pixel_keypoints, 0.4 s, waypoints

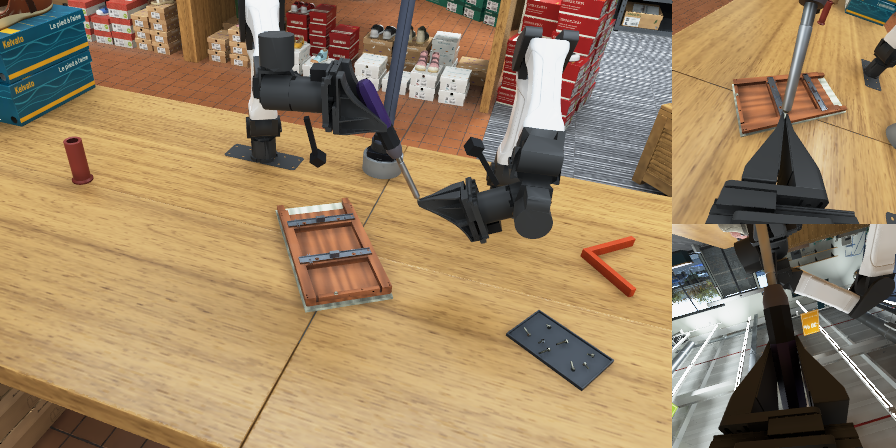R 74 -165 927, 98 9 -16, 19 -59 78, 27. L 157 -39 1002, -90 25 36, 16 -58 80, 1. Camera 725, 3 -81 -59

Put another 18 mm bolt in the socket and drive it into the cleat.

R473342500542357505545342496 L652426492588461497588468501
